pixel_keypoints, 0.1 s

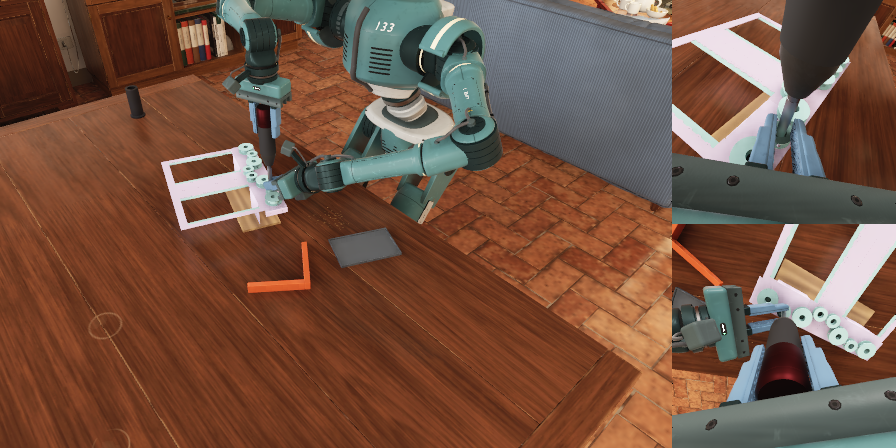R -155 -212 1120, -2 77 64, -90 -29 33, 38. L -153 -99 1209, -69 2 72, 63 -49 61, 17. Base. Camera 1554, 2 -77 -64

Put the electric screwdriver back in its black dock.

R426283502439363503421356500 L468431500441434500431444500
